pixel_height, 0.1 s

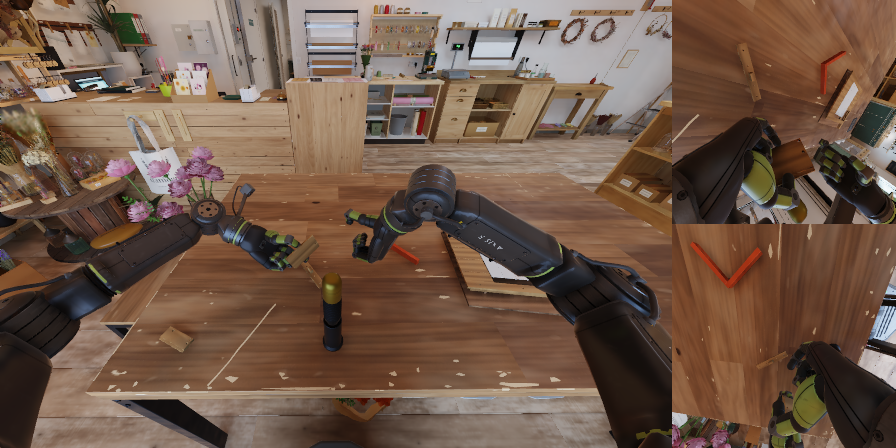R 33 336 388, -75 35 56, 32 93 -17, 32, tips 16 14 108, 16 79 109, 6 44 74, -10 40 65, -22 39 59. L -69 365 358, 90 -12 -41, -25 -93 -28, 28, tips 16 -18 107, 16 -77 108, 6 -45 63, -10 -42 56, -22 -42 51. Base. Head 0 38. Camera 547, 0 62 78, 100 0 0

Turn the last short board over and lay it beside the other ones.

R350232208496506504500t500500500i500500500m500500500r500500499l500500500 L312247186485490499485t499494498i502507498m500500501r499500501l500500500 B500500500
